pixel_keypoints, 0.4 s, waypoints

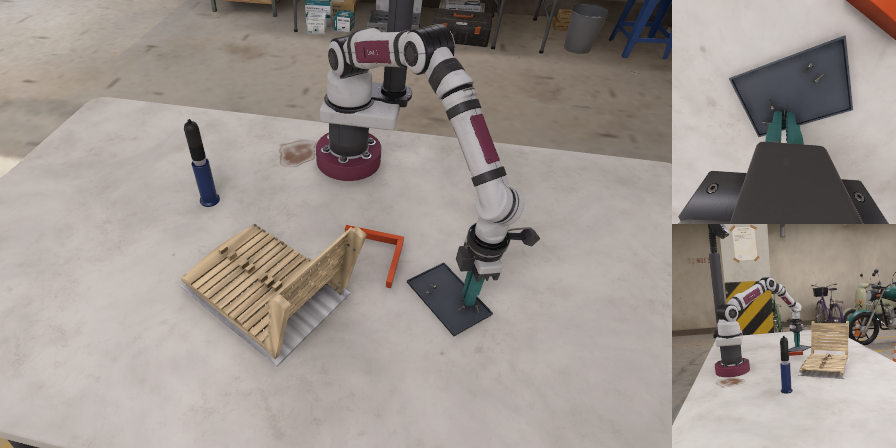R 258 141 921, 0 71 71, -11 -70 70, 6. Camera 765, -1 -71 -70

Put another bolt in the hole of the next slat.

R638541503627608505624595500
